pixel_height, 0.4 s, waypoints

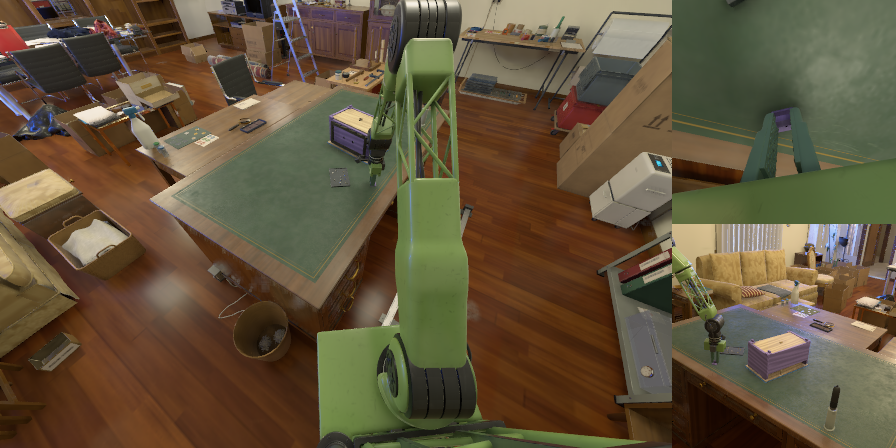R 180 733 875, 0 100 0, 1 0 100, 17. Base. Head -5 50. Camera 737, 0 77 64, 100 0 0

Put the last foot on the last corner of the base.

R371182009500500500483 B500500500
